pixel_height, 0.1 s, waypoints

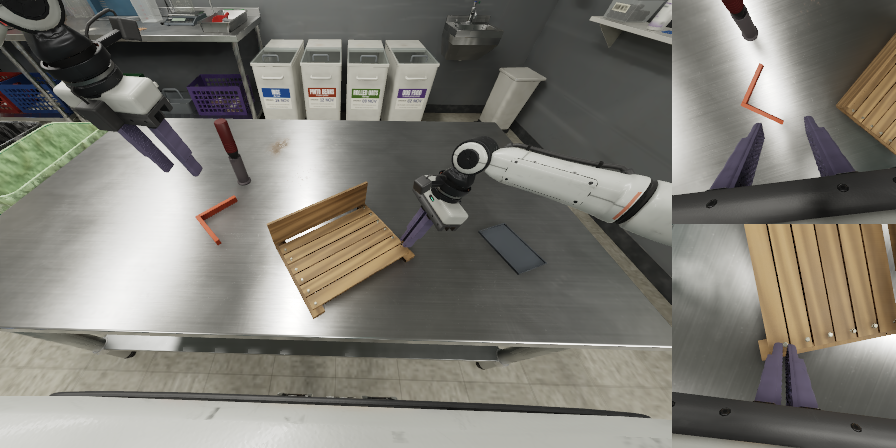R 189 488 341, -25 97 -5, -21 0 98, 6. L -316 278 377, 5 98 20, 98 -1 -20, 56. Base. Head 2 51. Camera 533, 0 78 63, 100 0 0

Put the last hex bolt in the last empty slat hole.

R405241035500500499494 L179165255500500500500 B500500500 E500500
